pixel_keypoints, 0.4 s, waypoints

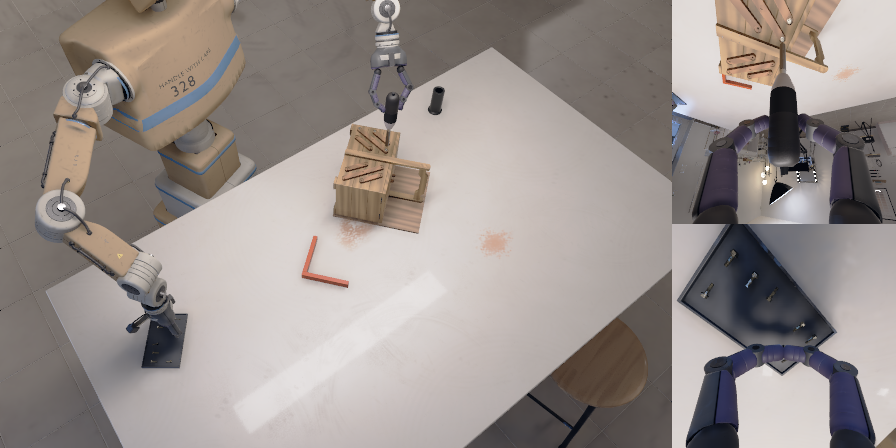R -435 264 1446, -5 50 86, -69 -65 34, 0, tips 0 -7 129, 0 5 130. L 144 -307 1438, 10 94 33, 98 -14 11, 28, tips 0 22 145, 0 -22 146. Base. Camera 2135, 0 -55 -84

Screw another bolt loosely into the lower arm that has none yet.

R321616487336645489331637489t500502498i500496498 L549246490558317490546319491t500473488i500541478 B500500500
